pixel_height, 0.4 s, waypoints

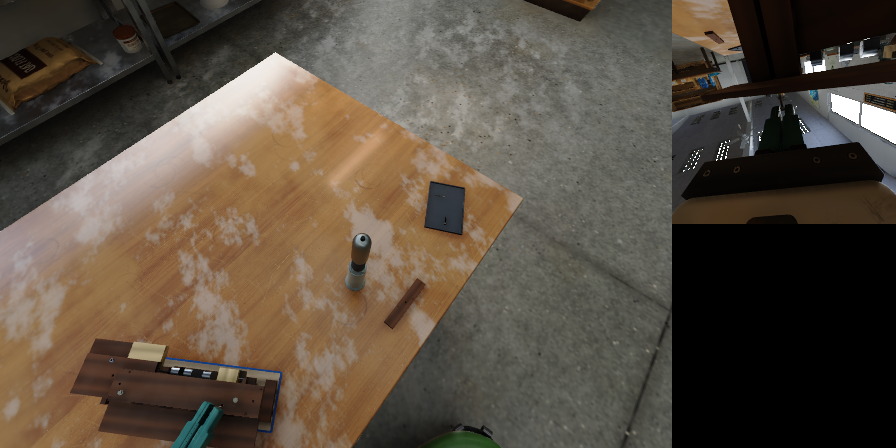R -182 523 -31, 44 10 89, -90 -1 44, 6. Base. Head -24 62. Camera 718, 0 88 47, 100 0 0

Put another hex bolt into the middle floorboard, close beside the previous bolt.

R208411196500499500494 B500500500
